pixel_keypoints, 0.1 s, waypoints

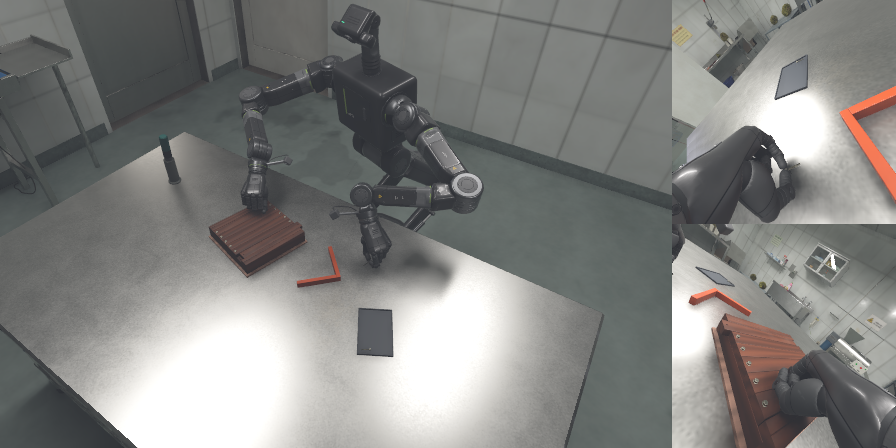R -258 -31 1536, -2 93 37, -6 37 -93, 0, tips 34 68 98, 21 43 63, 5 40 64, -10 38 59, -22 37 55. L 109 122 1419, -1 73 68, -44 -61 66, 0, tips 18 -37 107, 19 -53 107, 7 -45 63, -10 -43 57, -22 -41 51. Base. Camera 1059, 1 -73 -68

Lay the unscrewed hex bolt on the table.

R423440508425488509424491509t499488509i500499500m500500500r500500501l500500500 L536518503532555503535562503t500496497i500504498m500501501r500500499l501501501 B500500500
